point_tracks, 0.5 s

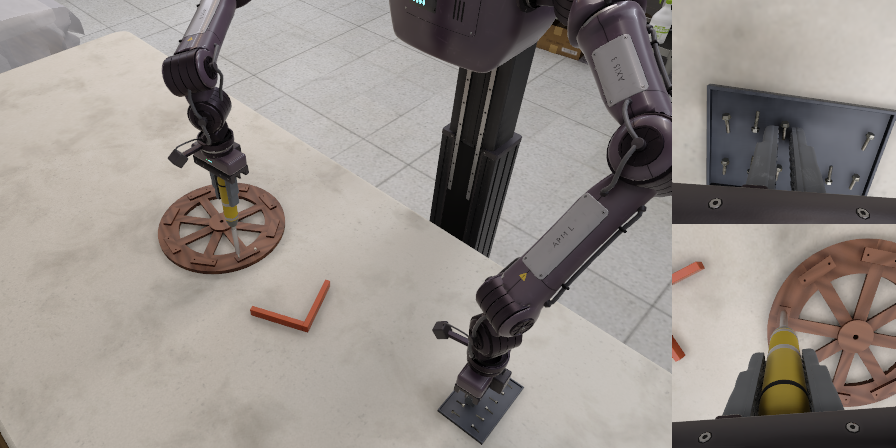R -226 -58 1166, 2 73 69, -77 -43 47, 29. L 257 320 1044, 1 71 70, 63 -55 55, 9. Base. Camera 1739, -1 -71 -70
0: (216.7, 148.0, 1.083)
1: (234.3, 200.1, 1.154)
2: (218.1, 190.5, 1.178)
10: (484.5, 360.2, 0.959)
11: (476.7, 389.4, 1.052)
12: (468.9, 400.7, 1.036)
base: (0.000, 0.000, 0.000)

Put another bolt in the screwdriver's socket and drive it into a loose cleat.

0: (216.6, 152.1, 1.079)
1: (229.6, 200.2, 1.159)
2: (223.0, 196.2, 1.168)
10: (484.9, 360.4, 0.960)
11: (477.1, 389.6, 1.052)
12: (469.2, 401.0, 1.036)
